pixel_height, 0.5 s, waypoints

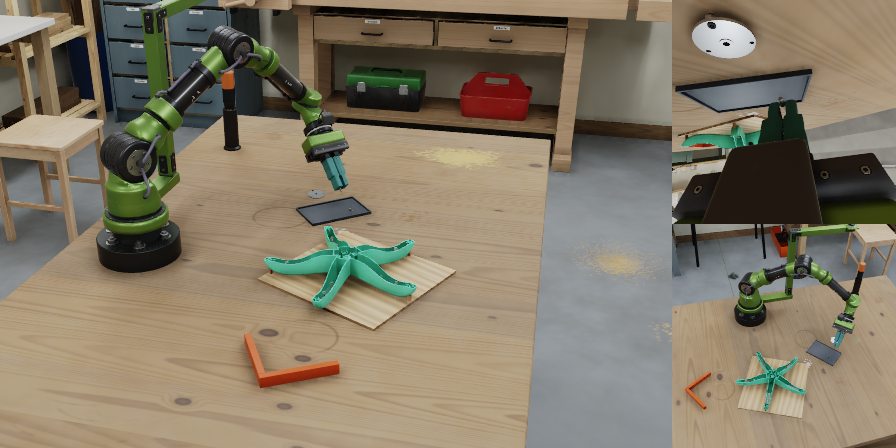R 5 760 1788, 36 74 -57, 85 0 53, 6. Camera 809, 0 44 90, 100 1 0

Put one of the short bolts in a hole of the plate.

R333182044535501521494
